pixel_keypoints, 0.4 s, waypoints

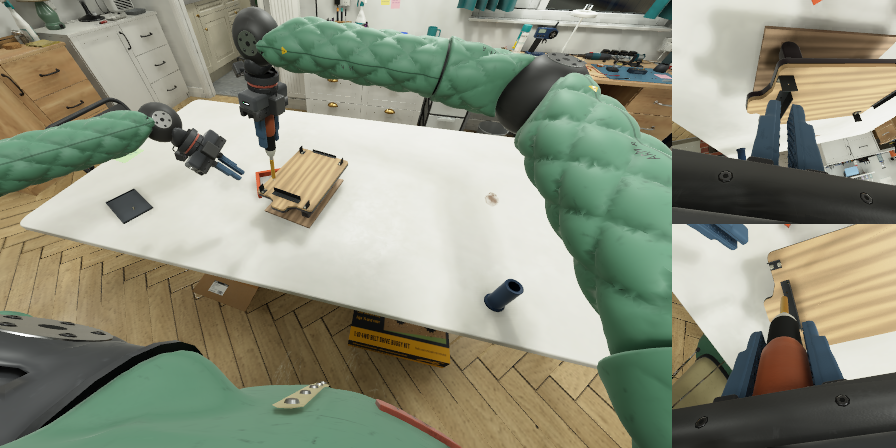R -170 -216 614, -11 64 76, 48 -64 60, 34. L -286 -146 707, 63 45 63, 35 -89 30, 9. Camera 605, 0 -65 -76

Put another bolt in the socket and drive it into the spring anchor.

R418315524426390541432383506 L343387506387423505379436520
